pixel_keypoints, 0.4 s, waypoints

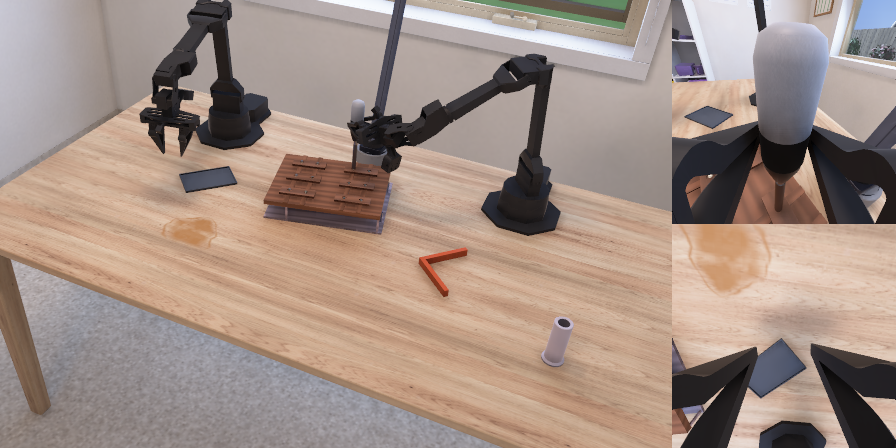R -428 -194 1812, -4 81 59, -97 -18 17, 48. L 53 -269 1863, -68 -23 70, 72 -38 58, 36. Camera 1085, 4 -81 -59

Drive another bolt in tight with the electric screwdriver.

R333327500348392500326386500 L551359501524347499512354502
